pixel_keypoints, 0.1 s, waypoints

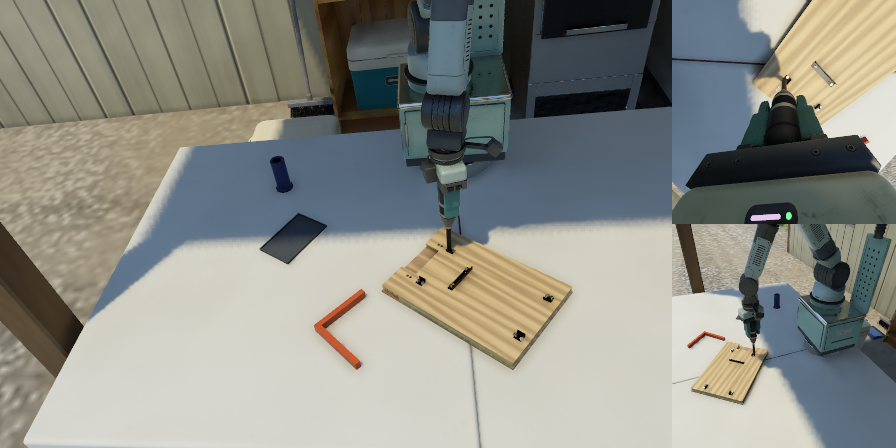R 230 -40 1097, 16 72 67, 13 66 -74, 36. Camera 1654, -16 -73 -67

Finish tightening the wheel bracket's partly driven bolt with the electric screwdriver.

R609400503609467490612475514
